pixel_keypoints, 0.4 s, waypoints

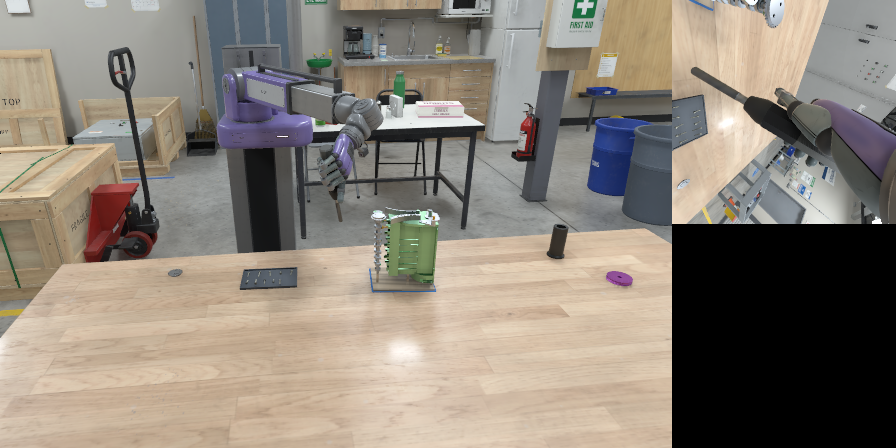R -55 -102 1146, -87 49 7, 29 62 -73, 0, tips 66 96 79, 21 46 90, 5 37 84, -11 33 79, -28 41 74. Base. Camera 659, -1 -91 -42

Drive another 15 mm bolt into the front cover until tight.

R477463504434480524432487523t499499501i500498496m500500495r500499495l500500499 B500500500
